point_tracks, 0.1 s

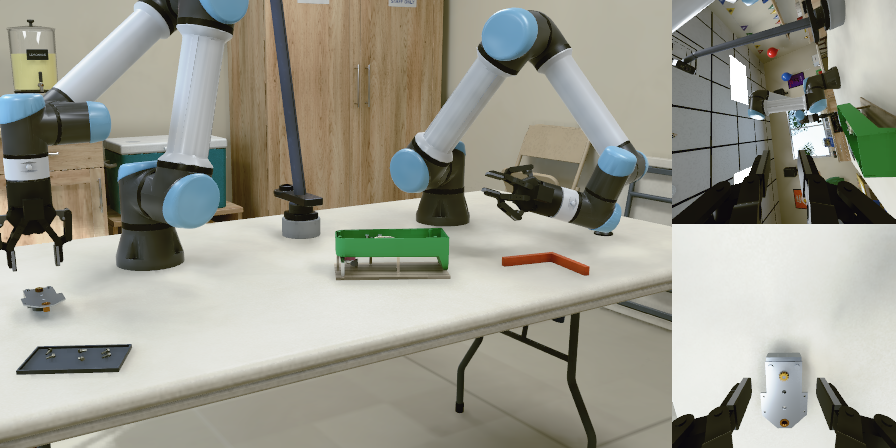R -552 63 1392, 0 98 22, 88 -11 46, 68. L 359 -89 1711, -95 -26 -14, -25 96 -11, 30. Camera 452, 0 -98 -21
0: (28.5, 193.2, 1.365)
1: (8.6, 260.5, 1.372)
2: (59.7, 254.5, 1.412)
10: (542.5, 197.6, 1.728)
11: (491.3, 194.1, 1.708)
12: (496.3, 172.9, 1.713)

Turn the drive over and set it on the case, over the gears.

0: (28.9, 194.4, 1.365)
1: (9.0, 261.8, 1.371)
2: (60.1, 255.7, 1.411)
